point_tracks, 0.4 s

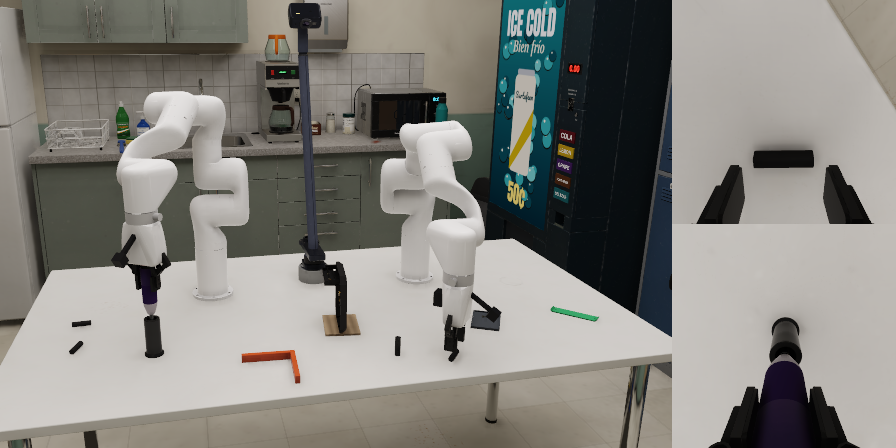R -460 137 1603, 1 96 29, -93 -10 34, 35. L 296 283 1635, 0 96 28, -45 25 -86, 56. Camera 785, 0 -96 -28
0: (142.4, 232.0, 1.569)
1: (156.3, 280.4, 1.593)
2: (137.4, 277.5, 1.612)
10: (456.4, 291.9, 1.601)
11: (449.2, 343.0, 1.602)
12: (458.2, 330.8, 1.667)

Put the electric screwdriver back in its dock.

0: (143.1, 239.6, 1.575)
1: (150.8, 286.8, 1.606)
2: (144.0, 285.7, 1.612)
